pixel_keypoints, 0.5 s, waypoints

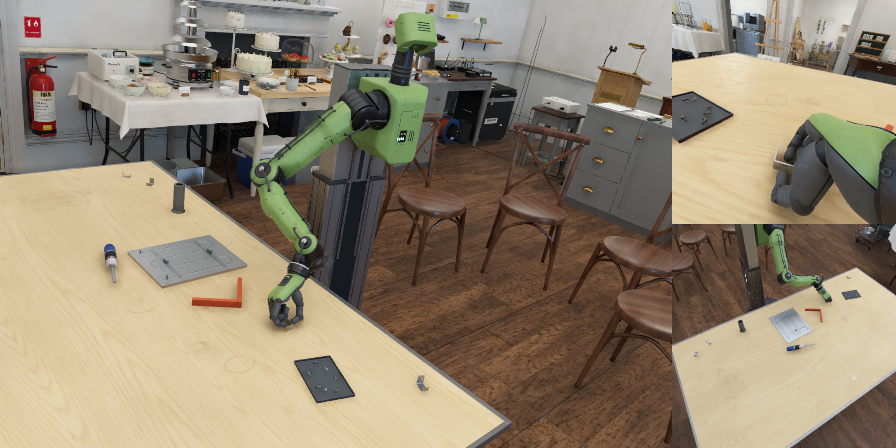R -125 272 1574, 9 99 6, -76 11 -64, 6, tips 18 32 106, 18 63 108, 7 43 73, -10 40 66. Base. Camera 1657, 15 -90 -40

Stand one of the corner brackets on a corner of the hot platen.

R448586499454652498449654501t500502500i500498500m499500502r500500500 B500500500
